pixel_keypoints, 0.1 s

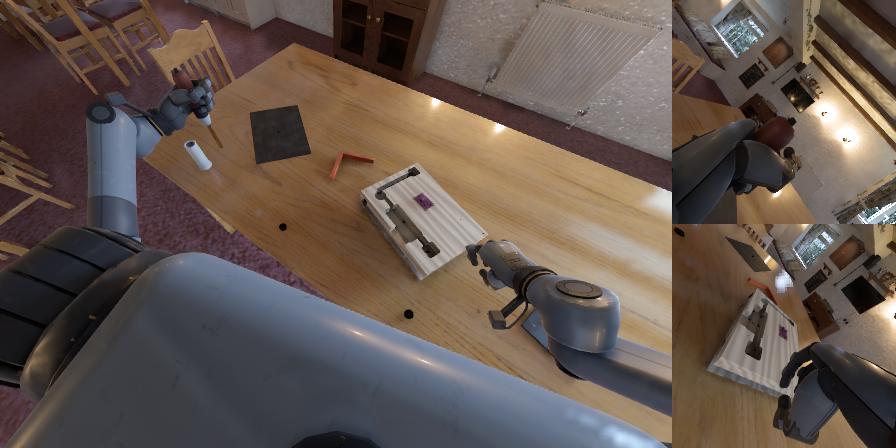R 336 102 535, 20 37 91, -18 -89 41, 1, tips 17 34 107, 25 59 109, 6 44 75, -13 40 67. L -290 -321 555, 99 -15 5, 16 88 -44, 0, tips 38 -57 106, 24 -36 71, 6 -35 70, -12 -31 65. Base. Head 21 62. Camera 647, 0 -47 -88

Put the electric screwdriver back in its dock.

R665545500642568502640559497t500500500i500499500m500500499r500501500 L316307500367295515366288514t499496498i501492485m500493486r499490488 B500500500
